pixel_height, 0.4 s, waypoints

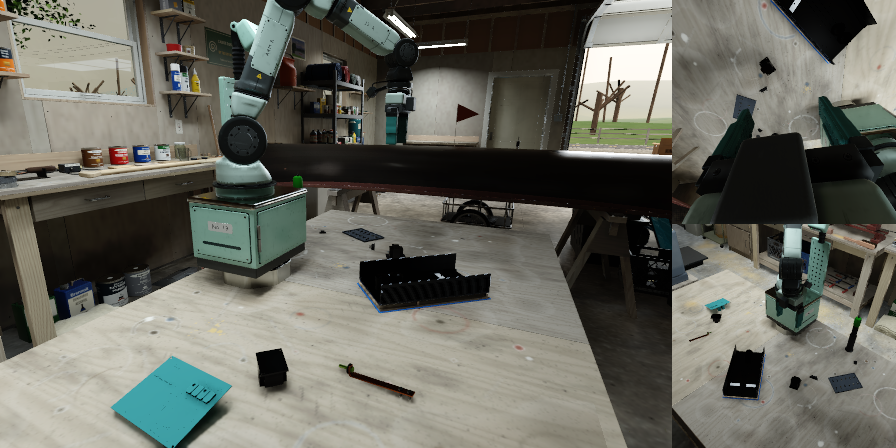R 174 38 1076, 0 100 0, -42 0 -91, 94. Camera 418, 0 26 97, 100 -1 0

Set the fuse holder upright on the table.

R393143367500517500492
